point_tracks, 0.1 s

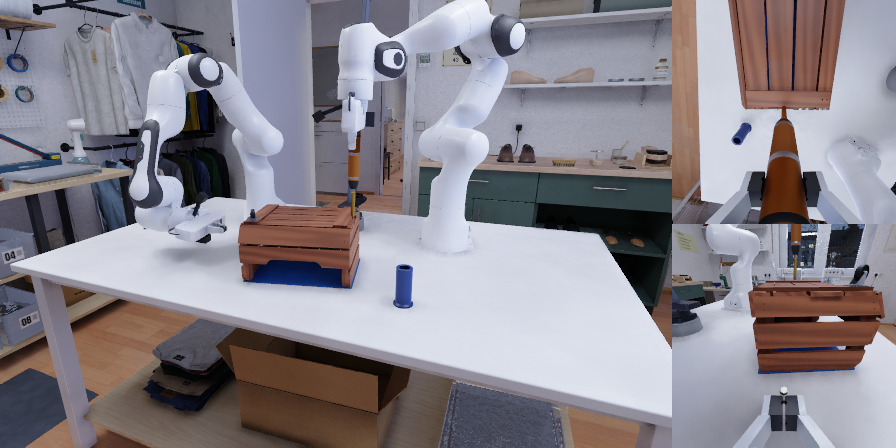R -356 16 1244, 97 16 -18, -22 29 -93, 2. L 45 -208 1039, -2 96 28, 16 -27 95, 31. Camera 468, -1 -96 -29
0: (185.8, 221.9, 1.266)
1: (222.3, 227.1, 1.255)
2: (218.8, 229.3, 1.234)
10: (354.1, 94.4, 1.006)
11: (353.6, 142.1, 1.063)
12: (351.2, 143.7, 1.015)

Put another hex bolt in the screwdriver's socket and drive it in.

0: (185.7, 221.9, 1.266)
1: (222.4, 227.1, 1.255)
2: (218.7, 229.3, 1.234)
10: (354.1, 97.3, 1.008)
11: (353.3, 145.2, 1.052)
12: (352.3, 145.9, 1.033)
